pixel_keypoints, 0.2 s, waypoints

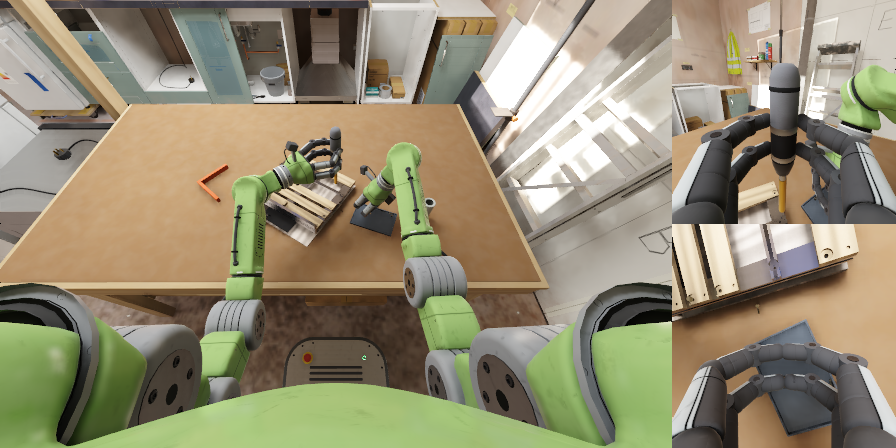R 99 -54 802, -30 44 85, 69 -51 51, 0, tips 18 -6 129, 18 5 129, -18 7 130, -18 -7 130. L -5 -203 659, 82 -49 30, 57 69 -44, 23, tips 19 19 146, 18 -20 146, -18 -20 146, -18 19 145. Base. Head 0 58. Camera 1452, 0 -53 -85

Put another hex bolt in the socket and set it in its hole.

R545446495524474490525468491t500505497i500491494m500489493r500511493 L461418499500397504494388495t500471486i499545471m499545471r499459476 B500500500
